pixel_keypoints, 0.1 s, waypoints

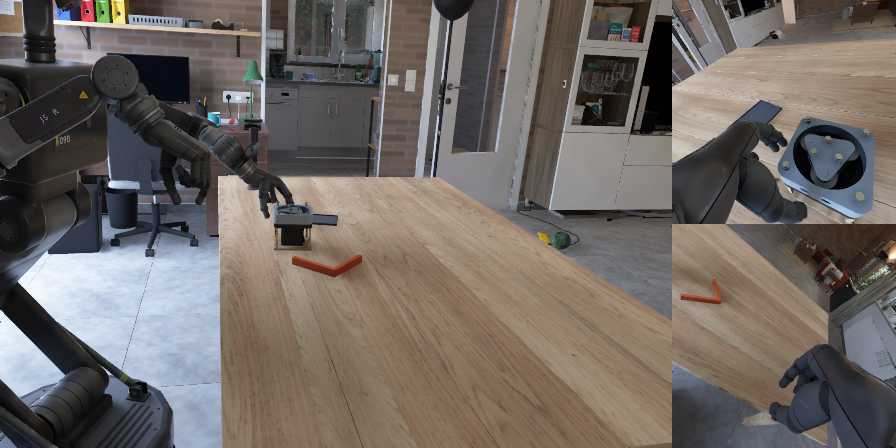R -258 -46 953, -5 95 30, 99 -1 17, 11, tips 15 29 125, 15 66 125, 6 43 74, -10 40 66, -22 39 60. L -164 -38 1563, 28 96 3, -62 21 -76, 77, tips 15 -1 124, 23 -92 125, 6 -93 125, -10 -40 66, -21 -39 59. Base. Camera 536, 5 -95 -31

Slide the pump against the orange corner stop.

R350356500342459500363459500i500500500m500500500r500500500l501500500 L432422498431488496456477500t500500500m500500500r500500500l500499500 B500500500
